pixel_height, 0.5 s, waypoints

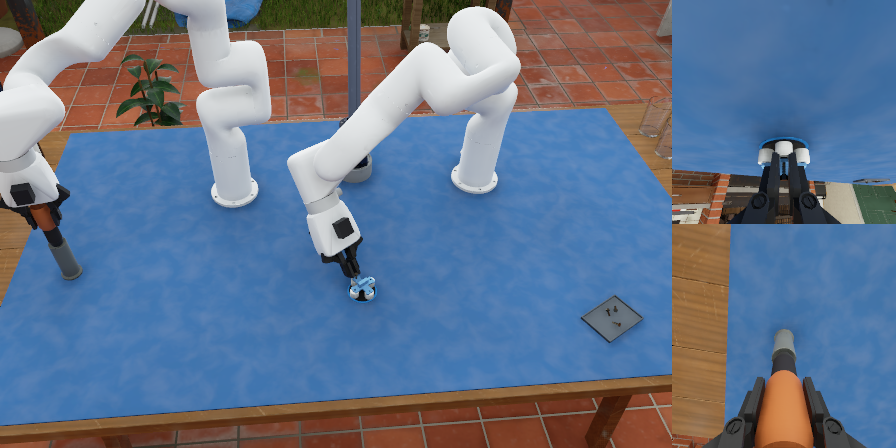R -623 855 874, 0 100 0, 97 0 25, 38. L 32 996 854, 38 81 -45, 77 -1 64, 8. Camera 1045, 0 71 70, 100 0 0

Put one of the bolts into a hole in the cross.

R042215190500500500490 L349265051499500499492
